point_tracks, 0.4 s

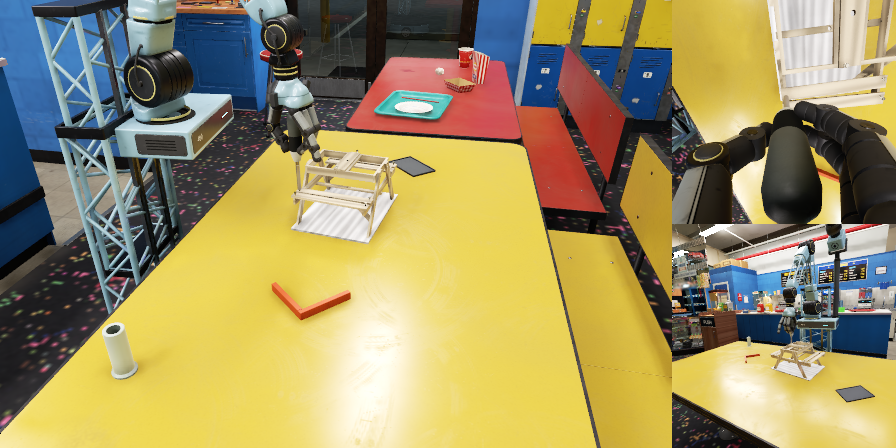R -115 -205 1355, 4 88 48, 86 21 -46, 23, tips 0 -21 175, 30 20 177, 0 26 178, -30 95 176. Base. Camera 729, -1 -87 -49
0: (287.2, 99.1, 1.297)
1: (284.4, 143.3, 1.365)
2: (298.0, 145.7, 1.345)
3: (0.000, -0.021, 0.175)
4: (0.030, 0.020, 0.177)
5: (0.000, 0.026, 0.178)
6: (-0.030, 0.095, 0.176)
base: (0.000, 0.000, 0.000)

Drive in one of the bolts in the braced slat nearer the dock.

0: (287.3, 98.6, 1.296)
1: (286.5, 143.3, 1.361)
2: (295.6, 144.9, 1.348)
3: (0.000, 0.003, 0.165)
4: (0.030, 0.001, 0.169)
5: (0.000, 0.003, 0.169)
